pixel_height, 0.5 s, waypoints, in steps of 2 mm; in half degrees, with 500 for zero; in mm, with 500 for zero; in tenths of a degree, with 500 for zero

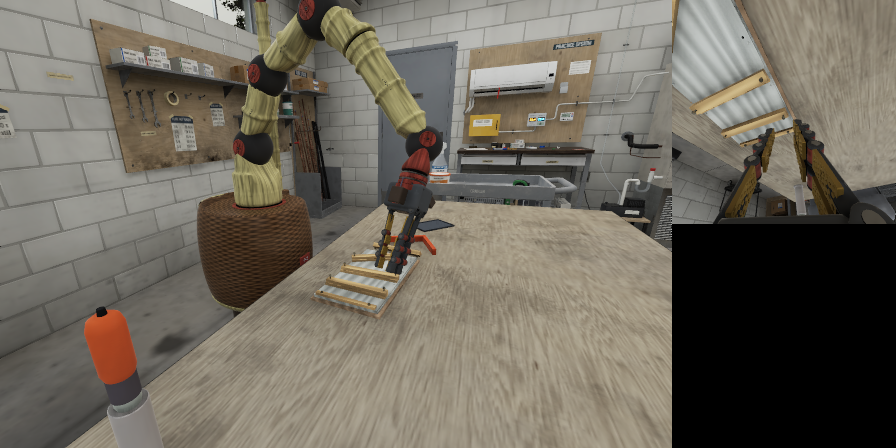R 108 285 624, -33 89 -30, 65 -2 -76, 30. Base. Camera 1141, -1 29 96, 100 3 0

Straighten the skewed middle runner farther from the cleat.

R388258430503496497496 B500500500
